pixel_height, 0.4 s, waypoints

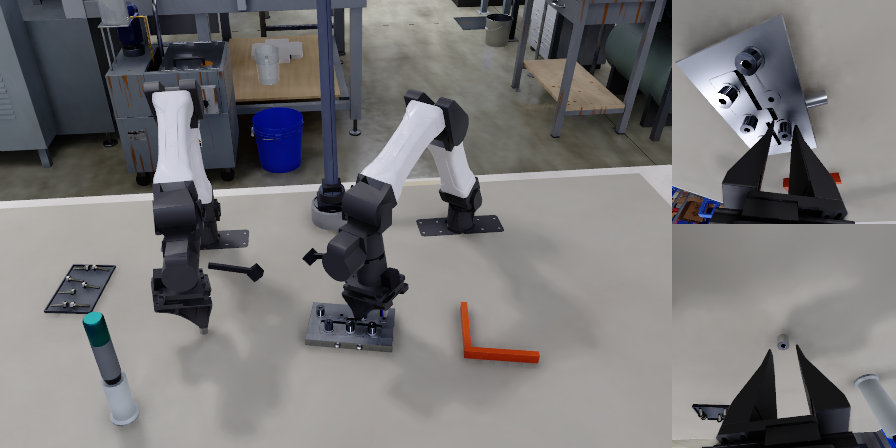R -263 809 837, -19 98 -6, 32 0 -95, 31. L 38 815 856, 16 98 -12, 61 0 79, 25. Camera 847, -1 58 81, 100 1 0

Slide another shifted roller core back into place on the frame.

R203316038500500500500 L360305048499500501500
